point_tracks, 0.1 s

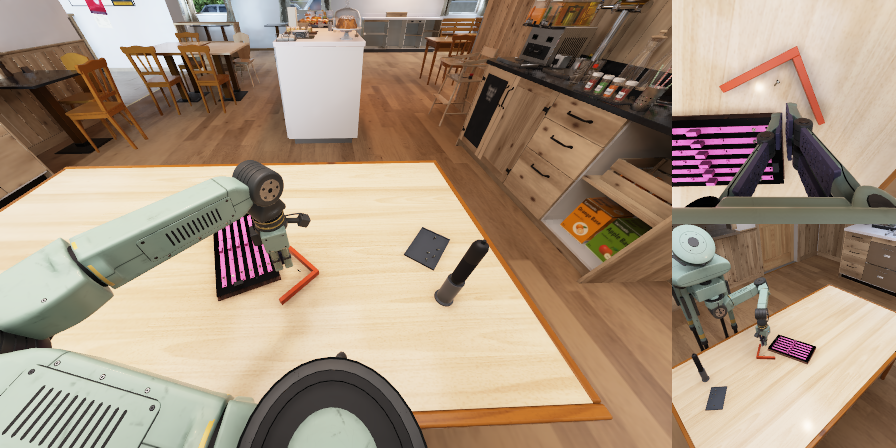R -139 98 584, 1 70 71, 36 66 -66, 4. Base. Head -2 45. Camera 567, 0 -71 -71
0: (272.0, 229.1, 0.499)
1: (280.9, 257.1, 0.592)
2: (282.7, 264.3, 0.576)
base: (0.000, 0.000, 0.000)
head: (-0.035, 0.787)

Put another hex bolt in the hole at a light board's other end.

0: (289.9, 223.2, 0.507)
1: (295.9, 251.3, 0.601)
2: (297.9, 259.1, 0.583)
base: (0.000, 0.000, -0.001)
